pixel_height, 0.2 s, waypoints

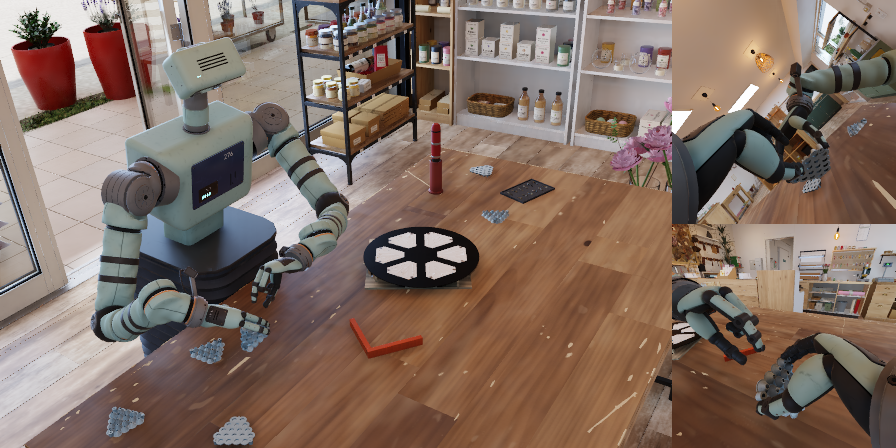R -242 879 1189, 43 70 57, 84 -8 -54, 66, tips 12 1 104, 18 76 105, 3 83 105. L -221 848 1225, -42 72 -56, 43 69 57, 18, tips 13 -18 105, 13 -61 105, 5 -37 62. Base. Camera 1007, -3 48 88, 100 7 0

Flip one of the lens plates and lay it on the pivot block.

R250322128500500500496t500502500i500500500m500496500 L260301157502501500500t500500500i500500500m500500500
